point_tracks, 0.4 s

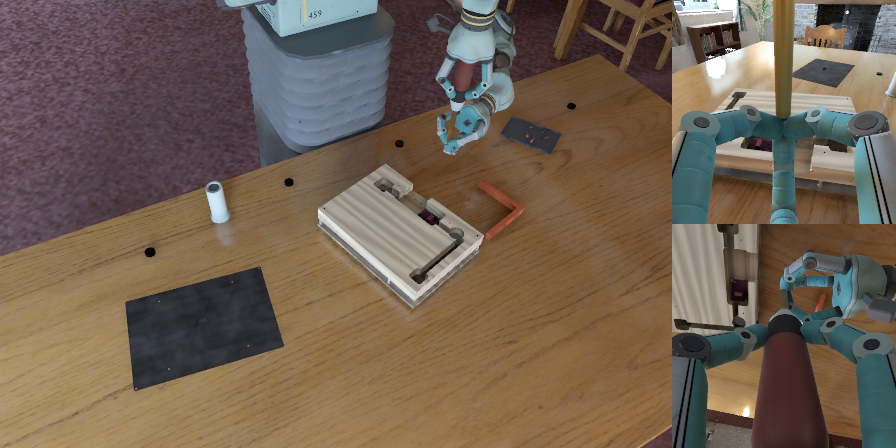R 261 -277 1102, 1 63 77, 95 -26 20, 26, tips 0 -22 144, 22 11 146, -14 9 143. L 254 -182 1218, -63 63 -47, -68 -73 -6, 0, tips 0 7 132, 7 -4 132, -6 -4 132. Base. Camera 1002, 1 -64 -77
0: (471.9, 36.8, 1.009)
1: (450.9, 91.5, 1.097)
2: (470.7, 87.0, 1.107)
3: (0.000, -0.022, 0.144)
4: (0.022, 0.011, 0.146)
5: (-0.014, 0.009, 0.143)
10: (472.3, 115.6, 1.274)
11: (442.9, 140.3, 1.218)
12: (448.7, 146.8, 1.219)
13: (0.000, 0.007, 0.132)
14: (0.007, -0.004, 0.132)
15: (-0.006, -0.004, 0.132)
base: (0.000, 0.000, 0.000)

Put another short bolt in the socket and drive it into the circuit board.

0: (471.2, 35.9, 1.007)
1: (453.4, 90.0, 1.097)
2: (466.9, 87.0, 1.103)
3: (-0.002, 0.001, 0.131)
4: (-0.008, -0.008, 0.125)
5: (0.012, -0.005, 0.124)
10: (472.2, 115.6, 1.274)
11: (442.8, 140.3, 1.218)
12: (448.7, 146.7, 1.219)
13: (0.000, 0.004, 0.130)
14: (0.002, -0.001, 0.129)
15: (-0.002, -0.002, 0.129)
